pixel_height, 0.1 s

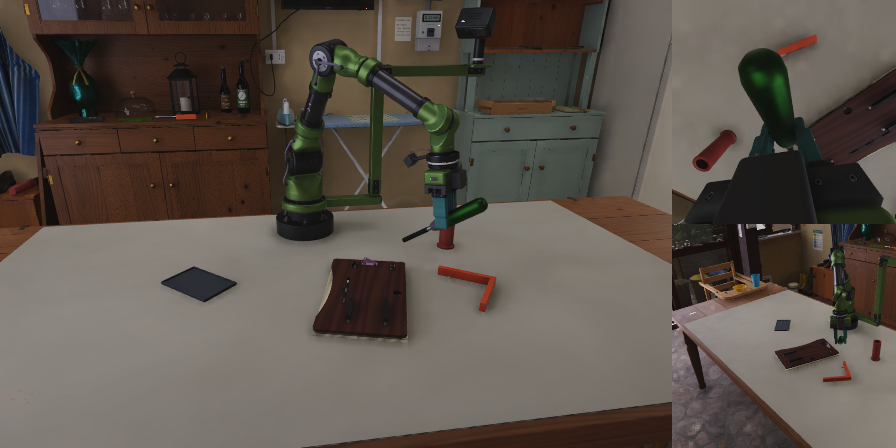R 245 359 947, 12 99 -4, -59 4 -81, 32. Camera 507, 0 36 93, 100 0 0

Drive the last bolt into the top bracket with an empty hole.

R444224143502518502468
